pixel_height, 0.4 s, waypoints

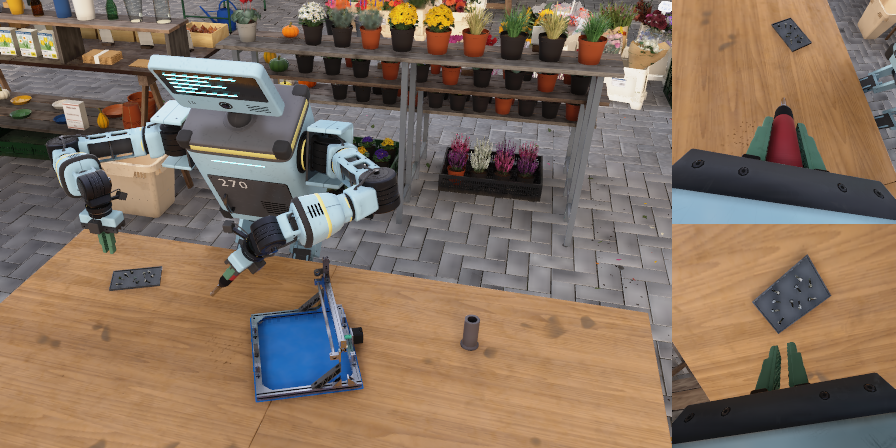R -669 1045 1568, 0 100 1, 96 1 -27, 11. L -283 999 1385, -52 77 37, 59 1 81, 31. Base. Camera 1190, -1 53 85, 100 2 0

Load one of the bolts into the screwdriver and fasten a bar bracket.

R129259094500451499500 L232270192500500500469
